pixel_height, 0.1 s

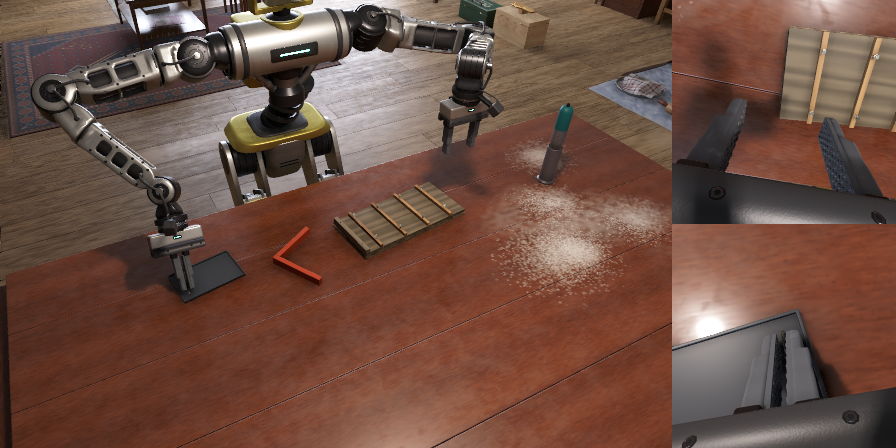R -333 858 804, 20 81 -55, -87 -11 -48, 6. L 296 701 1117, 0 100 0, -90 0 -43, 60. Base. Camera 880, 0 65 76, 100 1 0

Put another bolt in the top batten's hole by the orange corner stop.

R189277039505503495494 L458144179 B500500500
